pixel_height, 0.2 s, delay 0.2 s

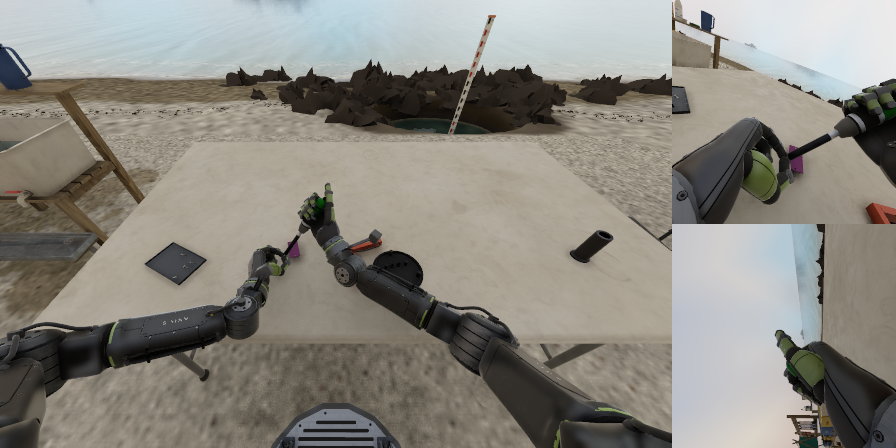R -85 371 468, -68 -71 18, 0 24 97, 0, tips 65 95 80, 22 45 80, 5 36 70, -11 33 67, -29 47 75. L -142 539 407, 56 52 64, 68 15 -71, 0, tips 19 -41 106, 19 -53 108, 7 -45 63, -10 -43 56, -22 -42 51. Base. Head 0 45. Camera 582, 0 71 71, 100 0 0

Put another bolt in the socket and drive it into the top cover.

R301194214500500500500t499500500i500500499m500501499r500501499l500501500 L284256042t501495498i501506497m500500500r500500500l501500500 B500500500
